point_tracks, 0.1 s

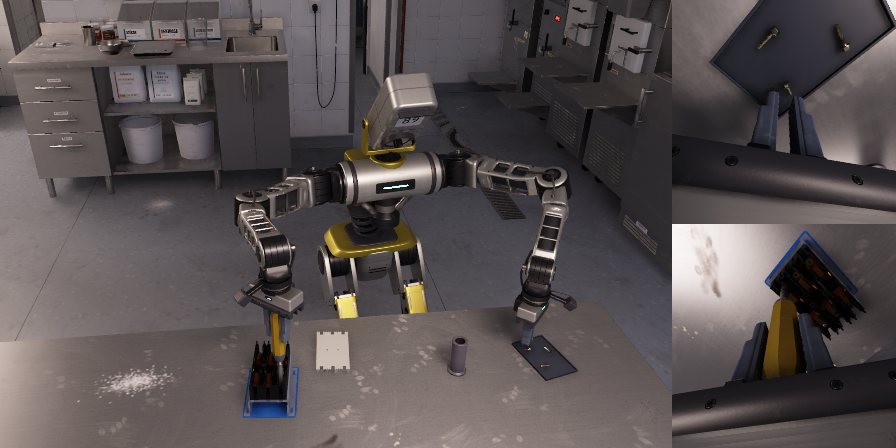R -126 238 1375, -1 88 48, -82 -28 50, 30. L 498 296 1644, -1 88 48, -58 39 -71, 12. Base. Camera 1864, 0 -87 -49
0: (274.8, 286.4, 1.317)
1: (286.0, 336.3, 1.363)
2: (268.2, 328.0, 1.387)
10: (533.8, 299.1, 1.586)
11: (524.2, 340.1, 1.632)
12: (528.8, 333.6, 1.655)
base: (0.000, 0.000, 0.000)

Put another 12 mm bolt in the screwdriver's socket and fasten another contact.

0: (274.2, 288.7, 1.318)
1: (280.3, 335.6, 1.372)
2: (273.2, 332.3, 1.382)
10: (533.7, 299.4, 1.585)
11: (524.2, 340.3, 1.632)
12: (528.7, 333.8, 1.655)
